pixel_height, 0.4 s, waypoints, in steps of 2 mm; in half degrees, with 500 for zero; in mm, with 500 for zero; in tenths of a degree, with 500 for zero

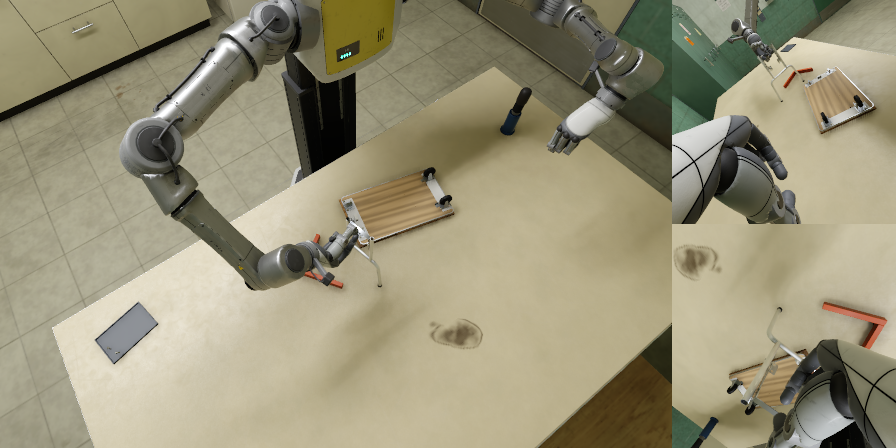R 6 897 456, 70 4 72, -3 100 -3, 3, tips 17 37 122, 19 66 124, 7 47 80, -11 44 71. L 547 896 696, 1 100 0, 83 -1 56, 5, tips 17 -36 122, 19 -67 124, 7 -47 80, -11 -44 71. Base. Camera 1894, -4 88 47, 100 5 0

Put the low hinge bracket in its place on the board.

R358228499499500501499t500500500i500500500m500500500r500500500 L558146499499500501501t500500500i500500500m500499499r499500499 B500500500
